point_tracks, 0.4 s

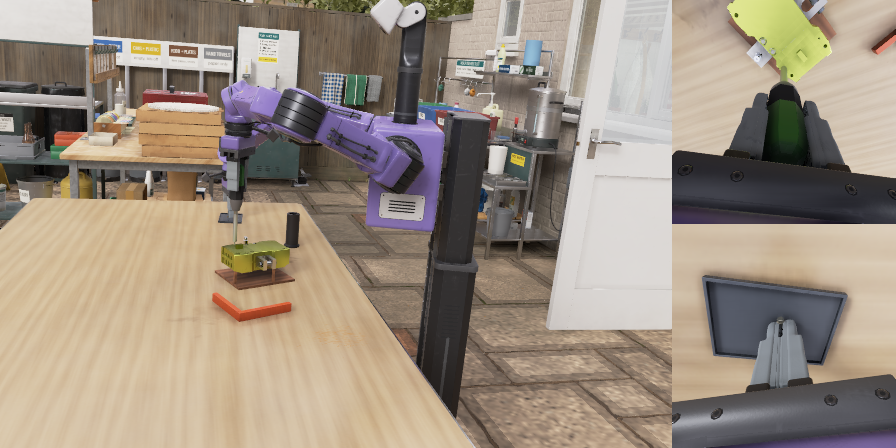R -357 -35 2174, -3 96 27, -41 -26 88, 2. L -247 -99 1571, -7 96 26, -33 22 -92, 32. Base. Camera 1320, 7 -96 -25
0: (231.1, 178.9, 2.142)
1: (232.4, 213.8, 2.165)
2: (230.7, 212.2, 2.184)
10: (237.7, 135.3, 1.540)
11: (231.1, 185.1, 1.547)
12: (240.9, 181.7, 1.595)
base: (0.000, 0.000, 0.000)

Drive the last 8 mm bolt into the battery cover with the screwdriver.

0: (230.8, 179.0, 2.142)
1: (232.2, 213.9, 2.164)
2: (230.4, 212.2, 2.184)
10: (237.7, 137.0, 1.540)
11: (231.3, 186.5, 1.549)
12: (240.0, 183.6, 1.592)
